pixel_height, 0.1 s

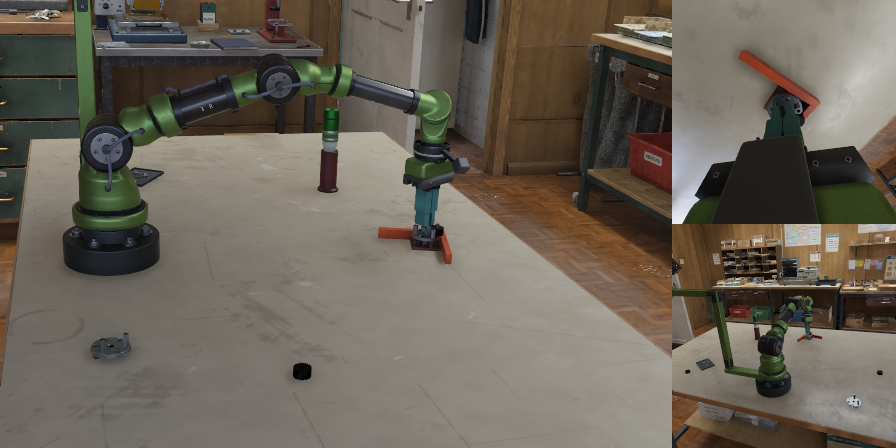R 202 578 1651, -1 100 1, 72 0 70, 7. Camera 633, 2 34 94, 100 -5 0

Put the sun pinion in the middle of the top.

R424218054500500500515
